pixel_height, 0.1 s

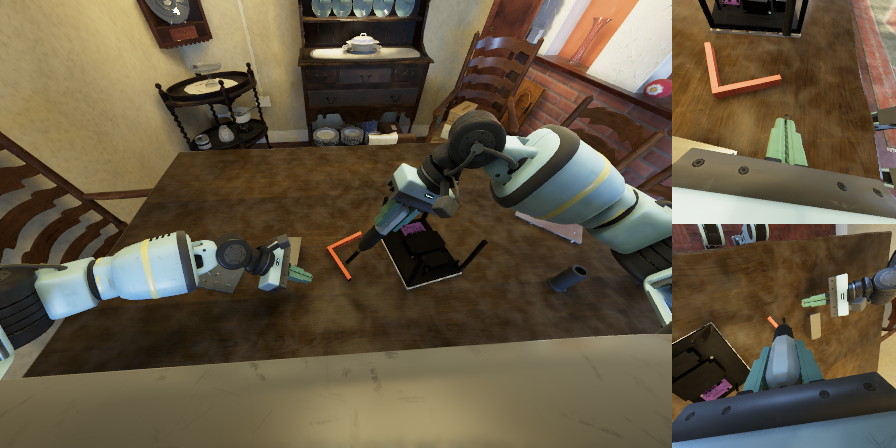R 110 359 306, -46 89 -2, -89 -46 -5, 33. L -81 559 279, 71 71 4, 2 4 -100, 2. Base. Camera 629, 0 77 64, 100 0 0

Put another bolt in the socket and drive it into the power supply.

R375228262499500509490 L307278070496496498498 B500500500
